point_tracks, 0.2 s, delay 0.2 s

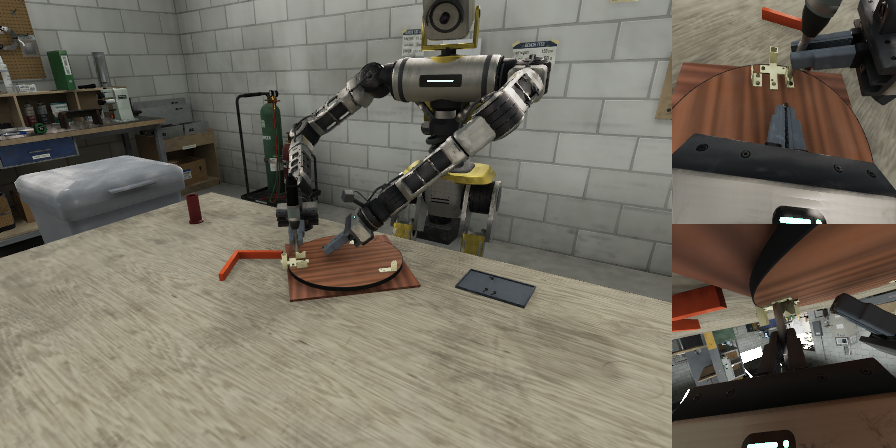R -102 40 1021, 2 69 -73, 100 -5 -2, 10. L -19 64 1020, -76 59 28, 5 -37 93, 2. Base. Camera 481, -4 -93 -37
0: (297.2, 207.6, 1.109)
1: (289.2, 238.7, 1.022)
2: (301.0, 238.1, 1.021)
10: (364.2, 220.0, 0.987)
11: (328.1, 246.1, 1.030)
12: (327.5, 249.7, 1.010)
base: (0.000, 0.000, 0.000)

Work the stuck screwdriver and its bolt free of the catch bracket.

0: (293.7, 207.5, 1.109)
1: (290.9, 238.9, 1.022)
2: (301.0, 237.9, 1.024)
10: (364.3, 220.0, 0.987)
11: (328.1, 246.2, 1.029)
12: (327.5, 249.6, 1.011)
